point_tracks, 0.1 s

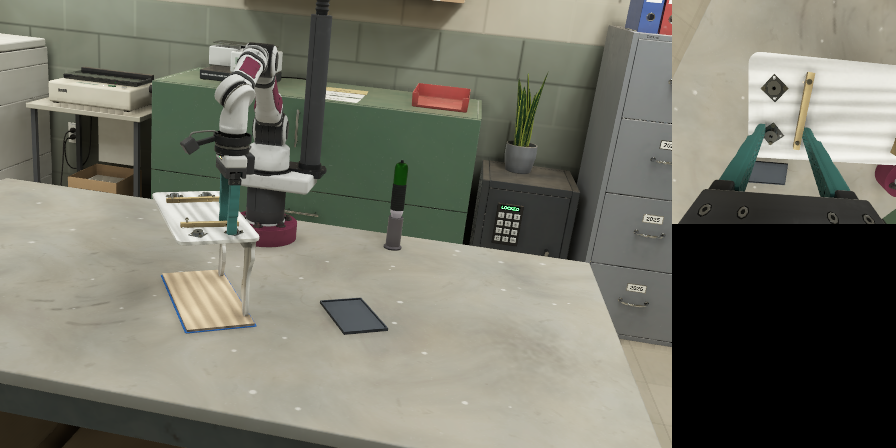R -206 -3 1400, -10 94 33, -36 -35 87, 54. Camera 669, 9 -94 -32
0: (230.3, 160.3, 1.361)
1: (231.5, 228.0, 1.368)
2: (222.3, 214.7, 1.432)

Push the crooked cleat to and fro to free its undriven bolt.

0: (228.8, 160.7, 1.366)
1: (230.3, 227.2, 1.375)
2: (222.2, 217.3, 1.429)
